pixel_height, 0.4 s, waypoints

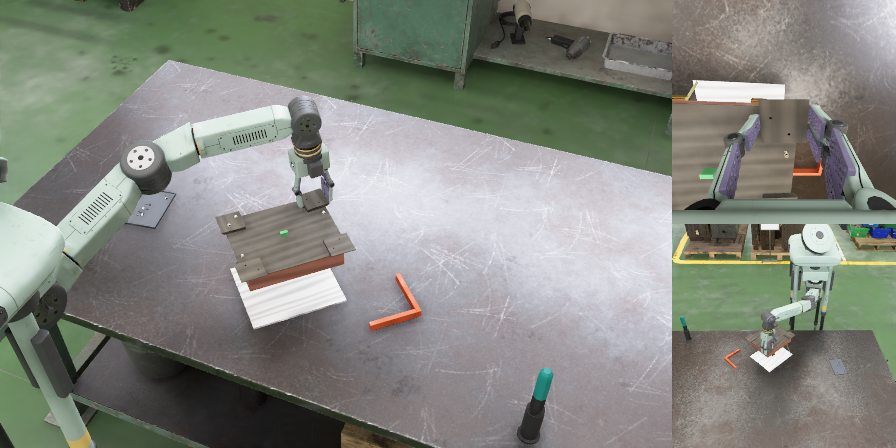R -71 1243 1411, 5 100 5, 91 -6 41, 58. Base. Camera 1448, -1 69 73, 100 1 0

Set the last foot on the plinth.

R313195205500504500492 B500500500
